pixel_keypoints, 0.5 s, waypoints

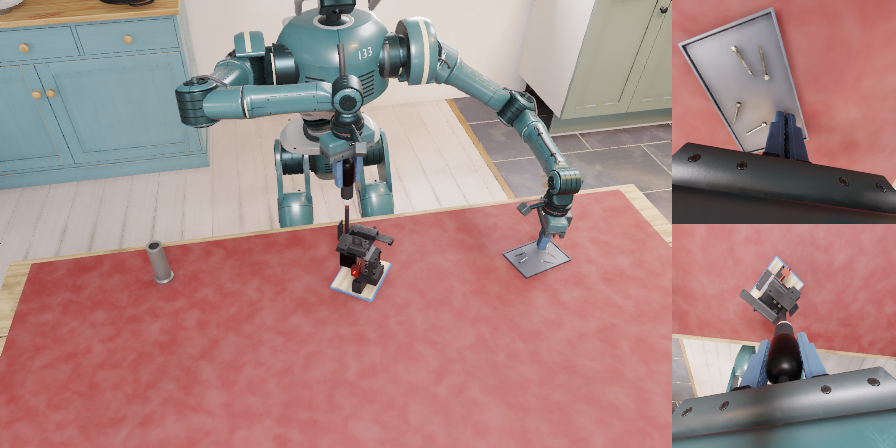R 25 -102 1207, 1 74 67, -87 34 -36, 34. L 547 52 1431, 0 73 68, 9 -68 73, 3. Base. Camera 1029, -1 -74 -68

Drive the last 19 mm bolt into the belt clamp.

R510365501514430496507434507 L718454480698502481702514476
